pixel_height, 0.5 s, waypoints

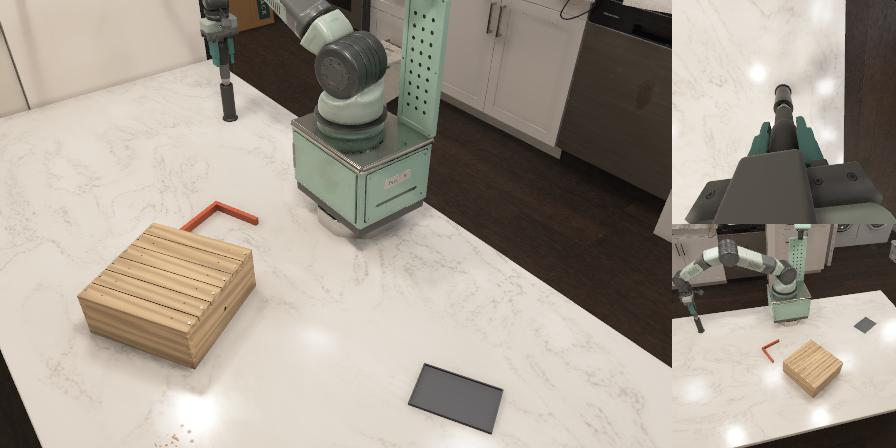R -329 722 1681, 1 100 -1, 82 0 58, 34. Camera 913, 0 62 78, 100 0 0

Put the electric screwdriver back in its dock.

R223062180501500500466
